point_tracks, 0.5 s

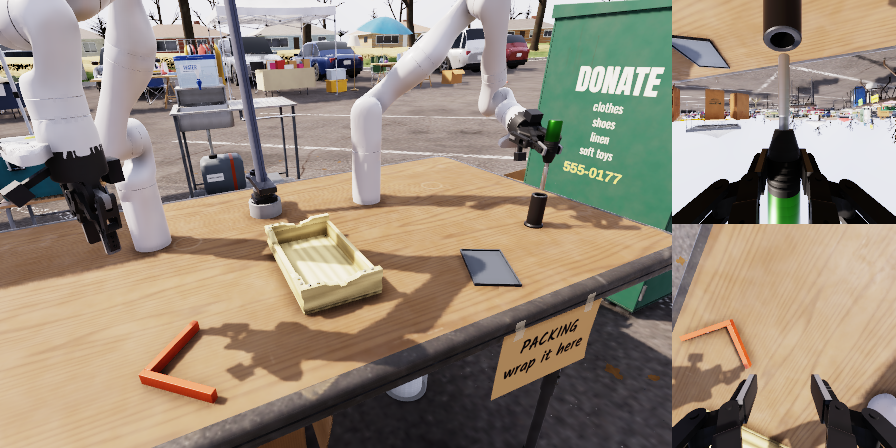R -383 19 596, 2 90 43, -81 -24 54, 58. L 542 -197 935, 9 63 -77, 100 -7 6, 32. Camera 460, -4 -90 -43
0: (76.6, 163.3, 0.545)
1: (111.7, 241.2, 0.575)
2: (89.6, 229.1, 0.617)
10: (523.8, 126.1, 1.027)
11: (556.5, 145.5, 0.936)
12: (536.8, 146.7, 0.933)

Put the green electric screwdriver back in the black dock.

0: (76.6, 163.3, 0.545)
1: (111.7, 241.2, 0.575)
2: (89.5, 229.1, 0.617)
10: (520.3, 139.8, 1.045)
11: (546.2, 160.5, 0.953)
12: (538.6, 160.9, 0.952)
